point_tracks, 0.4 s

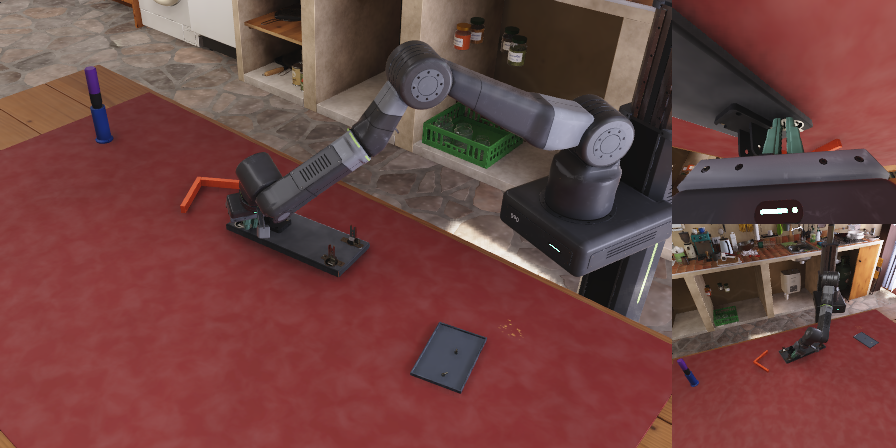R -192 -3 1605, -19 41 89, -93 21 -29, 6. Base. Camera 971, 0 -81 -59
0: (253.9, 198.1, 1.498)
1: (255.0, 220.6, 1.609)
2: (243.7, 223.0, 1.602)
base: (0.000, 0.000, 0.000)

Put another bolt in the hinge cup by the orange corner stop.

0: (254.2, 198.6, 1.497)
1: (254.1, 221.4, 1.607)
2: (245.4, 223.3, 1.602)
